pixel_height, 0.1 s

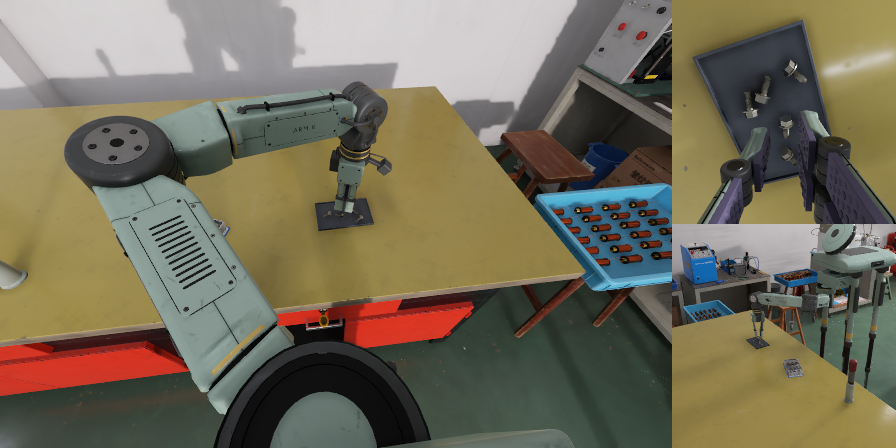R 23 481 471, -10 99 2, -16 0 -99, 21. Base. Camera 545, 0 77 63, 100 0 0

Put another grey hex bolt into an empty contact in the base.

R344201060
